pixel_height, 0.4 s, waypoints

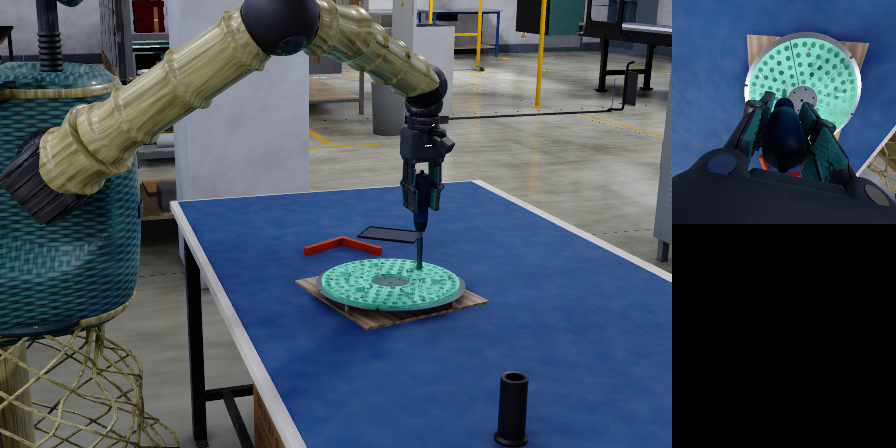R 174 443 1729, 0 100 1, -96 0 -28, 34. Base. Camera 646, 0 27 96, 100 0 0

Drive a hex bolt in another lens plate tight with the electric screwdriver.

R420203196500500500490 B500500500
